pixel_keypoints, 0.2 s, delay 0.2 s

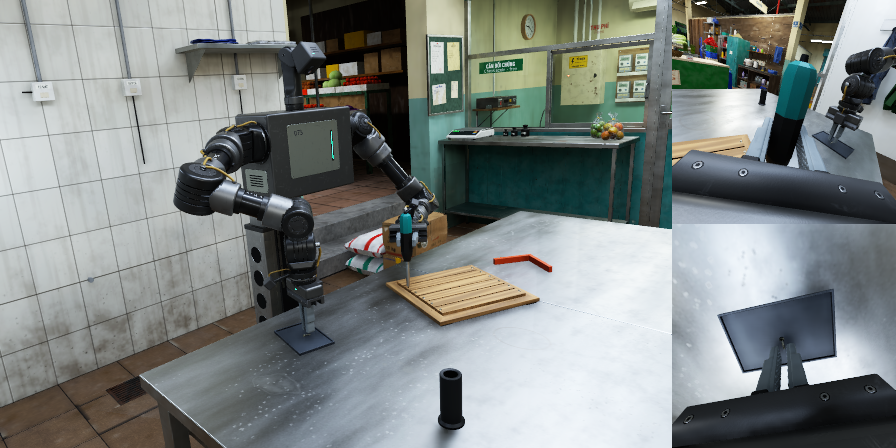R -70 256 1261, 8 96 25, -52 -18 83, 10. L 199 51 1425, -19 25 -95, -98 2 20, 32. Base. Camera 588, -7 -97 -25

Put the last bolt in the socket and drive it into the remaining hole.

R467593503475662500469655505 L571511501566528499572528503 B500500500
